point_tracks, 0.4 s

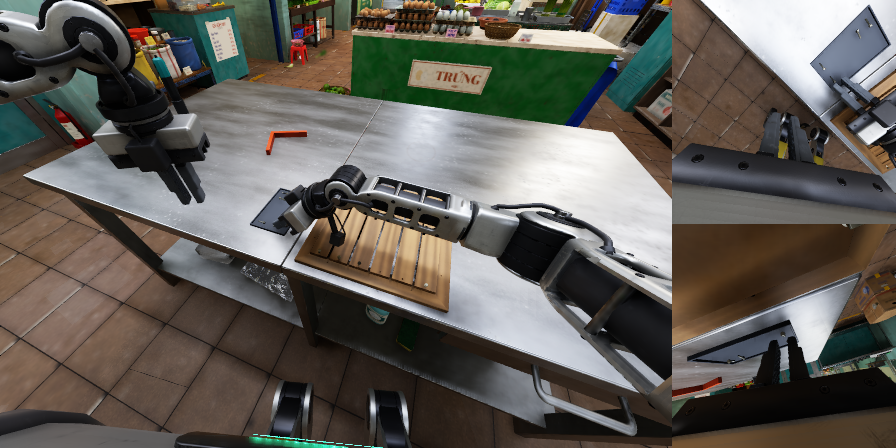R -127 -7 535, -69 27 67, -42 60 -68, 12. L -242 -49 383, 0 67 74, 98 -14 12, 12. Base. Head 4 48. Camera 1185, 0 -66 -75
0: (312.7, 203.2, 0.454)
1: (284.5, 216.1, 0.545)
2: (276.4, 224.2, 0.524)
10: (146.2, 122.8, 0.294)
11: (200.6, 192.8, 0.385)
12: (180.3, 195.1, 0.381)
base: (0.000, 0.000, 0.000)
head: (0.077, 0.844)

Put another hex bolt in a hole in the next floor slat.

0: (309.3, 206.7, 0.462)
1: (282.5, 218.4, 0.555)
2: (274.3, 226.4, 0.533)
10: (146.3, 122.7, 0.294)
11: (200.7, 192.8, 0.385)
12: (180.4, 195.1, 0.381)
head: (0.074, 0.844)
